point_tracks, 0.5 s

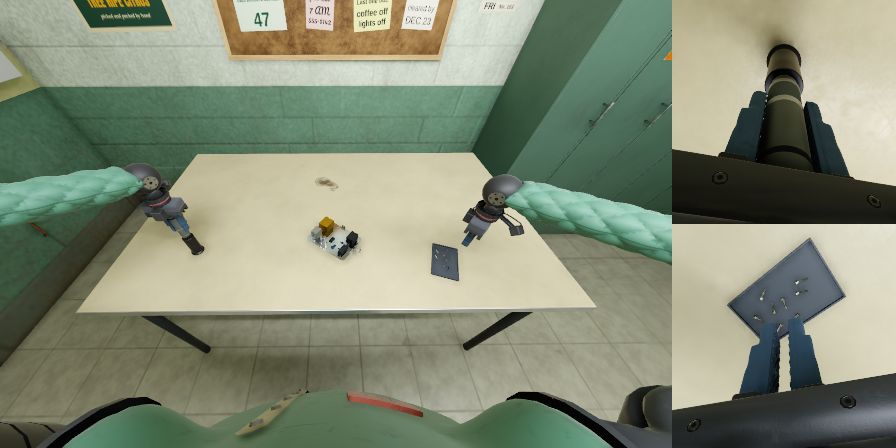R 433 56 740, -1 67 74, -67 55 -50, 10. L -551 11 792, 0 68 74, 100 -1 1, 30. Base. Head -1 47. Camera 734, 0 -67 -74
0: (484.4, 214.4, 0.651)
1: (467.9, 237.3, 0.747)
2: (464.5, 242.6, 0.732)
10: (159.4, 200.8, 0.704)
11: (186.2, 226.2, 0.792)
12: (172.0, 226.3, 0.792)
base: (0.000, 0.000, 0.000)
head: (-0.011, 0.825)

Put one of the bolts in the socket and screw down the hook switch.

0: (472.4, 217.6, 0.701)
1: (457.4, 238.4, 0.798)
2: (456.1, 244.2, 0.780)
10: (159.3, 200.8, 0.703)
11: (181.8, 226.2, 0.792)
12: (176.1, 226.3, 0.791)
